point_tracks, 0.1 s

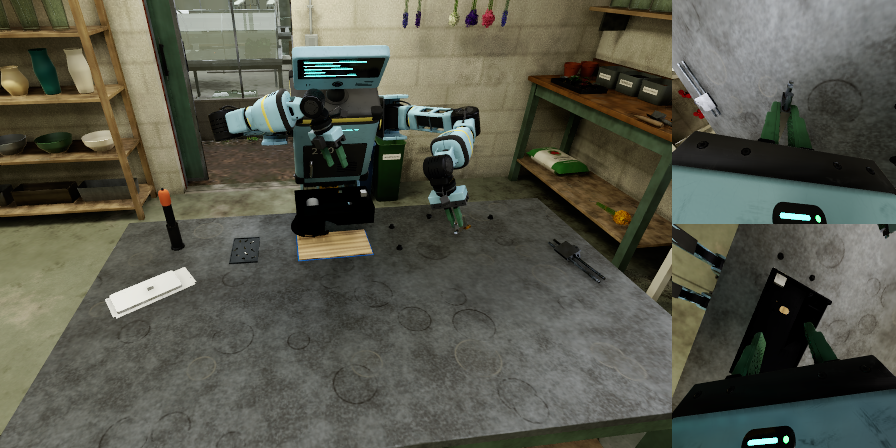R 4 -200 1279, 35 77 54, 70 17 -70, 55. L 393 -4 1274, 40 82 42, -81 11 57, 12. Base. Camera 1593, 0 -84 -54
0: (322.8, 128.9, 1.214)
1: (328.3, 161.1, 1.305)
2: (344.4, 162.6, 1.253)
10: (445.4, 190.3, 1.224)
11: (451.0, 222.3, 1.283)
12: (460.7, 221.2, 1.265)
base: (0.000, 0.000, 0.000)

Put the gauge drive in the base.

0: (318.7, 130.1, 1.205)
1: (330.9, 159.8, 1.299)
2: (342.2, 163.4, 1.237)
10: (446.0, 175.3, 1.209)
11: (451.3, 210.2, 1.257)
12: (457.7, 209.3, 1.247)
